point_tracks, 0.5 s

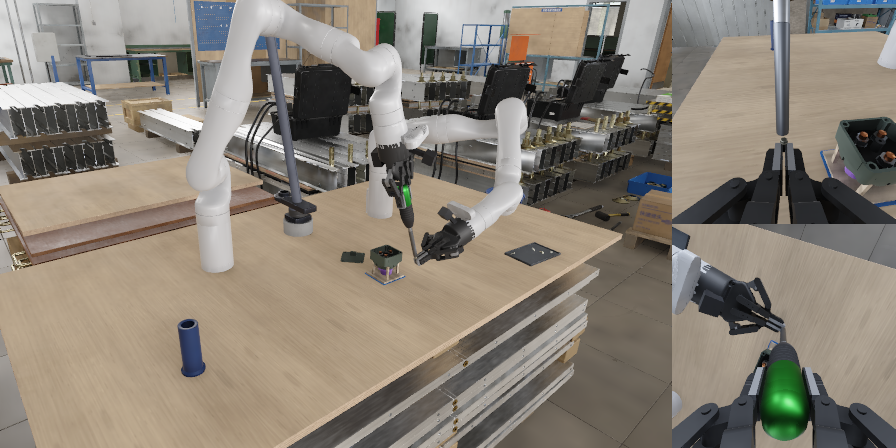R 160 -69 1129, 24 83 50, -47 55 -69, 33. L 228 87 1239, -81 51 -28, -49 -34 80, 2. Camera 645, 1 -92 -38
0: (393.1, 148.0, 1.069)
1: (406.3, 188.5, 1.147)
2: (398.0, 199.7, 1.111)
10: (456.1, 232.4, 1.273)
11: (419.6, 254.5, 1.248)
12: (424.9, 257.8, 1.231)

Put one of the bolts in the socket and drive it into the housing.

0: (393.6, 150.5, 1.072)
1: (406.0, 191.6, 1.147)
2: (399.3, 200.8, 1.117)
10: (456.2, 232.5, 1.274)
11: (419.8, 254.7, 1.248)
12: (424.7, 257.7, 1.232)
